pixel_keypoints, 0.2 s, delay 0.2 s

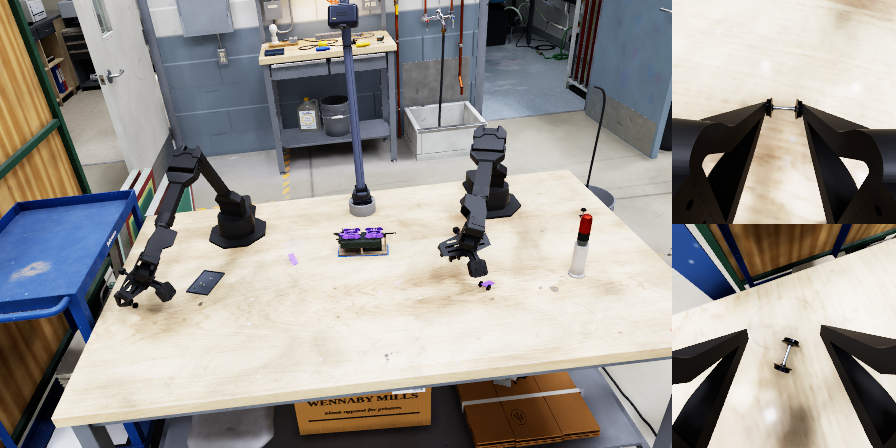R -639 225 1598, -54 62 56, 24 -53 81, 66. L 373 101 1623, -5 43 90, 96 -21 15, 32. Camera 1003, -9 -85 -52

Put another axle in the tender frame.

R305575500284622500300595500 L628517494625539494611543495
